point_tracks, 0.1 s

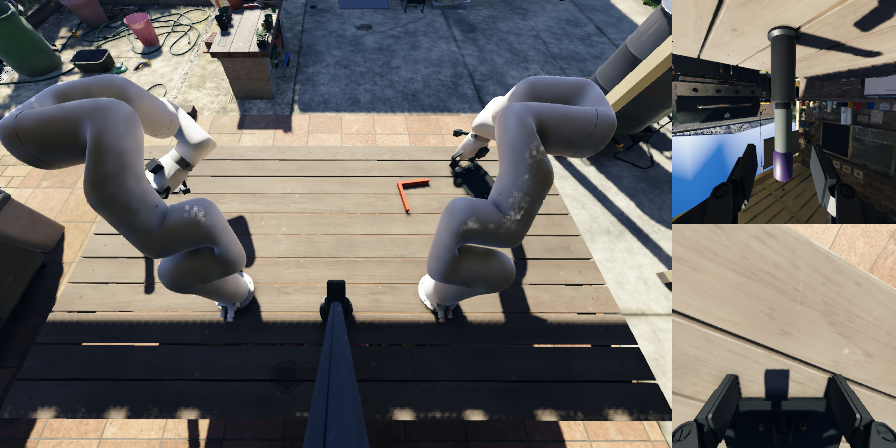R 535 -261 1003, 0 45 89, 91 -36 18, 89. L -617 -94 757, -72 69 -7, 67 66 -34, 56. Camera 788, 0 -46 -89
0: (476.4, 139.8, 0.896)
1: (450.7, 165.6, 0.993)
2: (471.7, 157.4, 1.013)
10: (170.9, 168.1, 0.765)
11: (146.9, 201.0, 0.744)
12: (137.6, 186.3, 0.770)

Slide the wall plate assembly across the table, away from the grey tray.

0: (482.3, 143.4, 0.891)
1: (455.4, 168.3, 0.989)
2: (477.5, 161.6, 1.006)
10: (170.9, 168.1, 0.765)
11: (146.9, 201.0, 0.744)
12: (137.6, 186.2, 0.770)
